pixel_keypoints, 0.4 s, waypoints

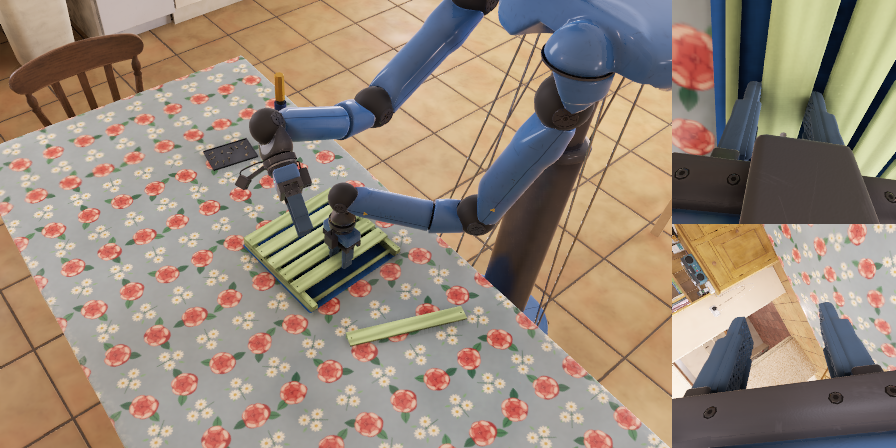R -65 7 1356, 34 93 -10, -9 14 99, 58. L 12 89 1782, -3 68 73, -65 -57 50, 39. Base. Camera 1414, 2 -68 -74

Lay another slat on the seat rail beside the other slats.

R447422500468499500466507500 L505504501494536503513561499 B500500500
